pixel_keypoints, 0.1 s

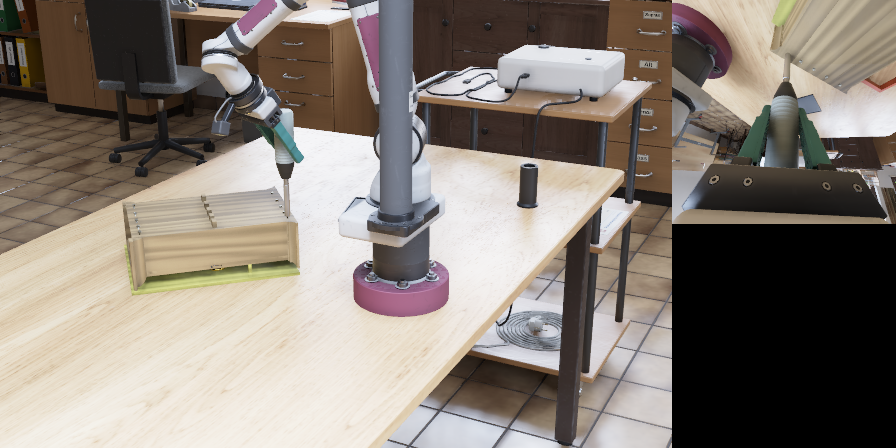R -86 -130 1845, 45 63 63, -65 -25 72, 36. Camera 1517, -2 -93 -35

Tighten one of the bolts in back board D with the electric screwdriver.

R420328501460399502445392499
